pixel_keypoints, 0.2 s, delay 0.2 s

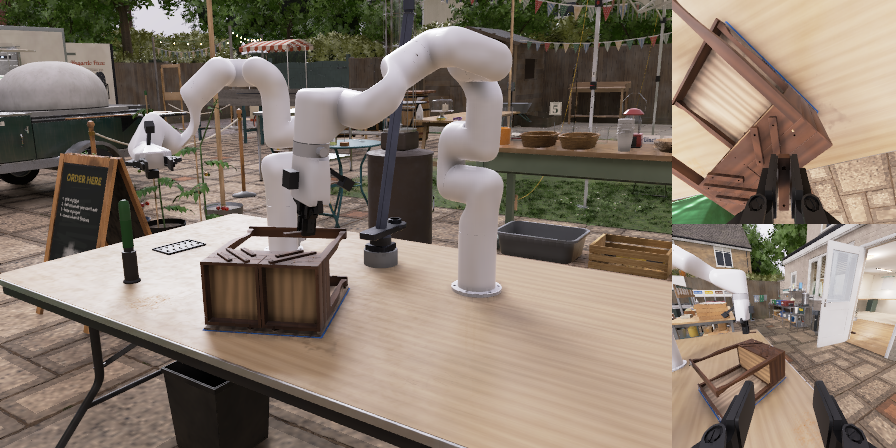R -480 -159 1668, 45 27 -85, -89 13 -43, 58. L -63 -2 1326, -7 95 30, 51 29 -81, 11. Camera 544, -3 -97 -23

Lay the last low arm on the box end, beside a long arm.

R304423536320437532291440539 L470444509474527507470524500
